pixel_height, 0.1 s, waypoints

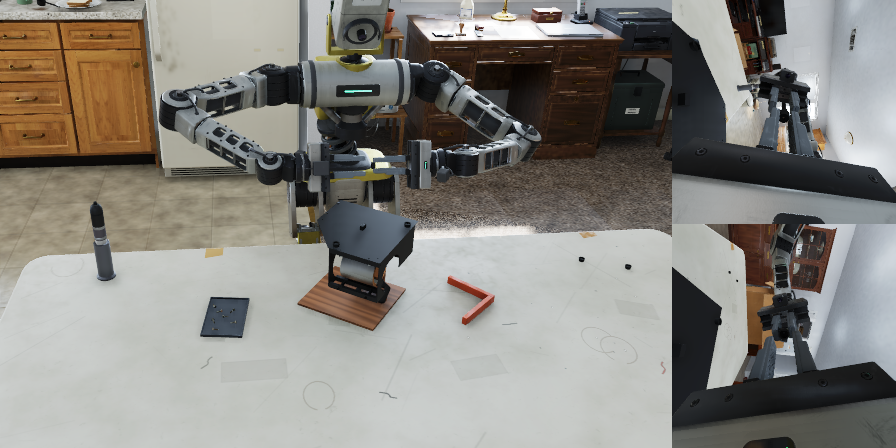R 76 697 1501, 99 0 13, -4 -94 34, 24. L 120 697 1506, -99 0 -13, -4 -94 34, 14. Base. Camera 1037, 1 49 87, 100 -3 0

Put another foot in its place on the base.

R361165340500500500500 L378164340500500500486 B500500500
